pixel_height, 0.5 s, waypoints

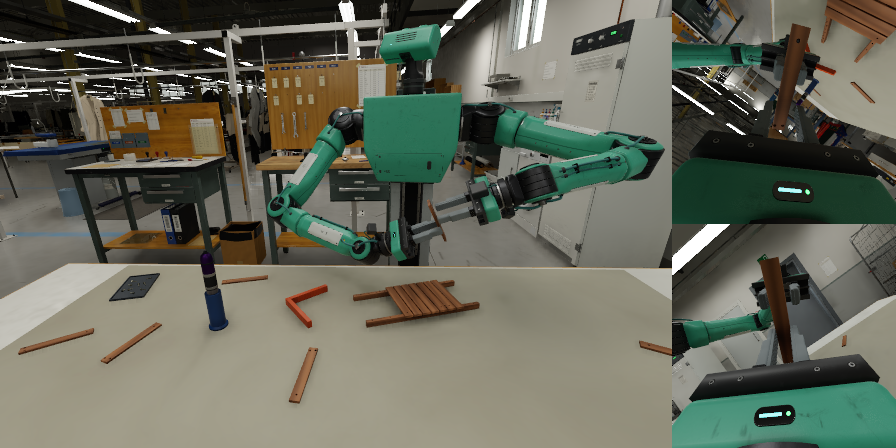R 249 301 795, 86 -42 -28, -8 44 -89, 19. L 252 252 769, -88 38 28, -8 47 -88, 32. Base. Camera 515, -1 33 94, 100 4 0

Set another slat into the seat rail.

R441236186439479520481 L486214265477503491514 B500500500
